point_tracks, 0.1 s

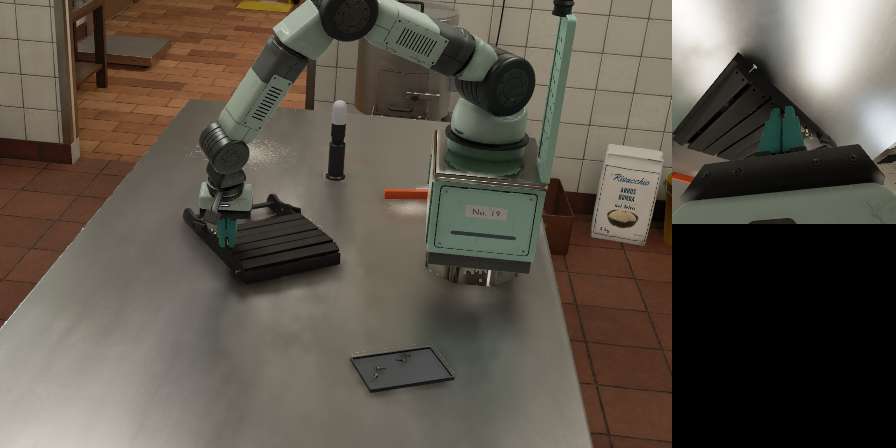R -211 27 1832, -5 73 68, -100 -5 -2, 6. Camera 874, 6 -90 -42
0: (224.5, 190.2, 1.751)
1: (232.9, 237.3, 1.832)
2: (219.4, 236.7, 1.832)

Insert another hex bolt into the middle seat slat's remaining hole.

0: (224.4, 191.2, 1.751)
1: (232.4, 238.2, 1.833)
2: (219.9, 237.6, 1.833)
